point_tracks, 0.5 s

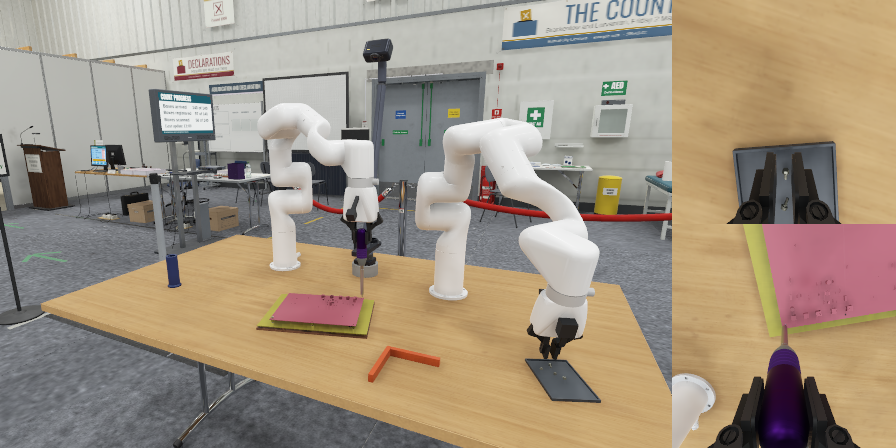R 78 34 1224, 3 97 23, -93 -6 35, 31. L 499 287 936, 4 88 47, 99 3 -15, 12. Camera 547, -1 -97 -23
0: (360.2, 195.2, 1.197)
1: (368.8, 234.8, 1.215)
2: (352.7, 233.7, 1.233)
10: (560.8, 305.9, 0.879)
11: (556.8, 346.8, 0.934)
12: (542.0, 345.7, 0.939)

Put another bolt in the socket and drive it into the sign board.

0: (360.2, 194.9, 1.197)
1: (363.9, 234.2, 1.220)
2: (357.5, 233.8, 1.227)
10: (561.0, 307.1, 0.880)
11: (557.2, 348.1, 0.934)
12: (542.4, 347.0, 0.938)
